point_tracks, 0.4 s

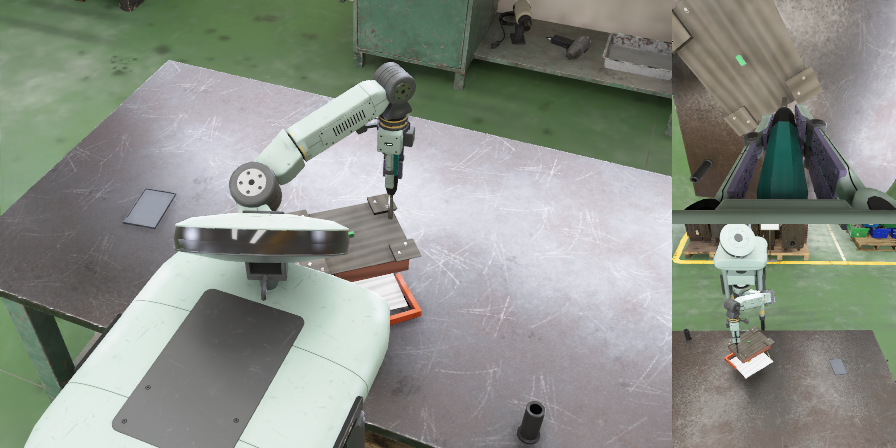R 126 -110 1757, 2 73 68, 26 -66 71, 27. Base. Camera 1448, -1 -73 -69
0: (391.7, 132.0, 1.675)
1: (388.0, 181.2, 1.740)
2: (392.3, 168.6, 1.773)
base: (0.000, 0.000, 0.000)

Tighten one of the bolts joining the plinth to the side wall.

0: (392.4, 131.5, 1.675)
1: (390.7, 177.1, 1.749)
2: (390.8, 171.5, 1.764)
